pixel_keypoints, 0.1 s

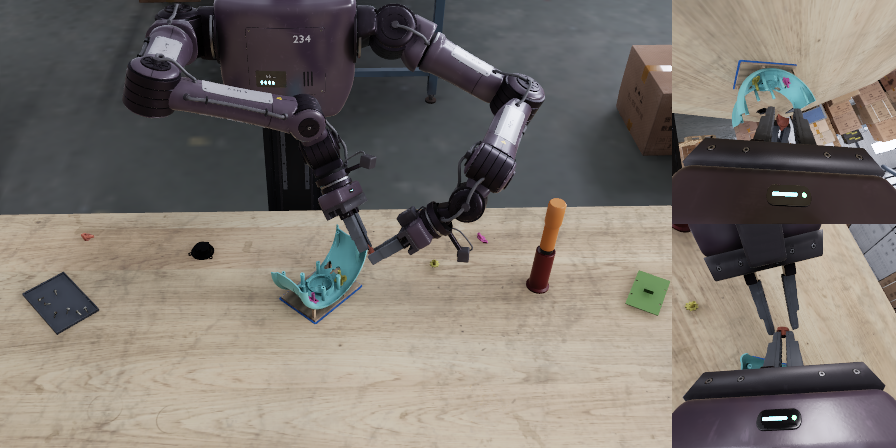R 54 40 1508, 42 91 4, -40 23 -89, 6. L 81 60 1504, -80 49 36, -24 28 -93, 26. Base. Camera 1176, 0 -75 -66

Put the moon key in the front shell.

R501446500529528498525530502 L592499499539550497543537502 B500500500
